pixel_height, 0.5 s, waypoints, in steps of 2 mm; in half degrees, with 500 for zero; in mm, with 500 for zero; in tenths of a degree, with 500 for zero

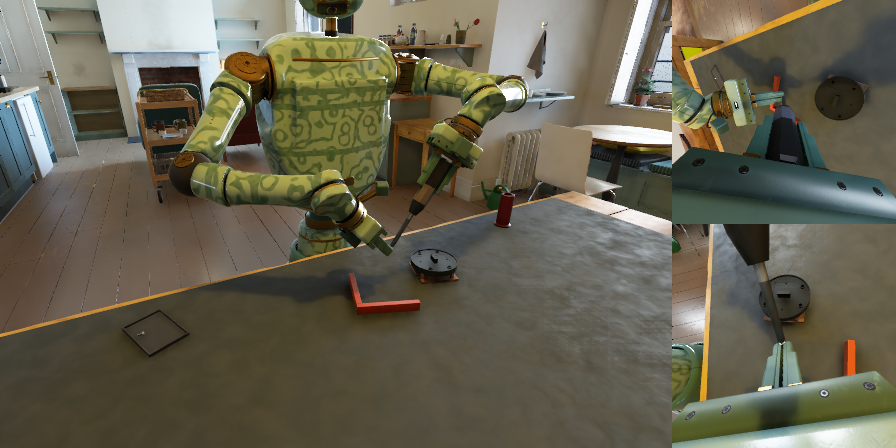R 107 402 748, 60 74 29, 43 0 -90, 2. L 205 268 796, -52 82 -24, 84 55 5, 32. Base. Camera 1252, 0 41 91, 100 1 0

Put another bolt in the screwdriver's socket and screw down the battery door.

R385247426500500500498 L429184492488518495468
